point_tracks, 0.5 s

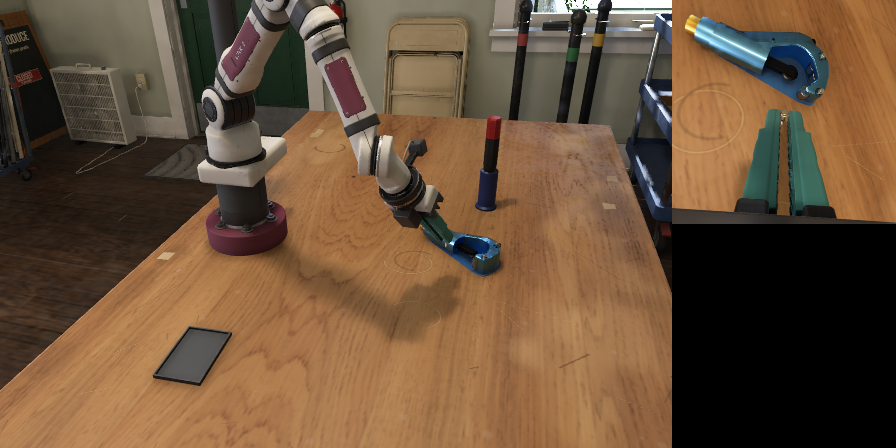R 189 19 941, 54 49 69, 75 10 -66, 6. Camera 581, -5 -87 -49
0: (411.9, 198.7, 0.859)
1: (435.4, 233.1, 0.950)
2: (448.4, 234.9, 0.933)

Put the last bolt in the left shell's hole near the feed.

0: (429.1, 194.3, 0.931)
1: (457.5, 217.5, 1.021)
2: (465.7, 221.0, 1.006)
